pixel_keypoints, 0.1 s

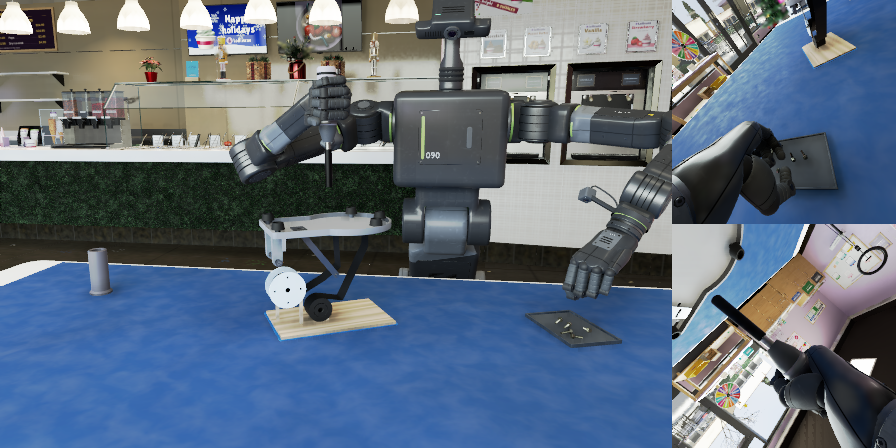R -56 -197 918, -64 21 -74, 77 23 -60, 0, tips 35 64 103, 19 35 72, 5 34 72, -9 30 68, -21 28 67. L 447 139 974, -7 94 32, 84 -12 53, 3, tips 18 -34 106, 18 -60 108, 6 -43 74, -10 -40 66, -22 -39 59. Base. Camera 381, -1 -98 -20

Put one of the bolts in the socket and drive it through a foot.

R510322500462327500471329500t497509494i501509480m499508484r498512479l498511477 L747526501739616498731618505t500500499i500500500m500500500r500500500l500500500 B500500500
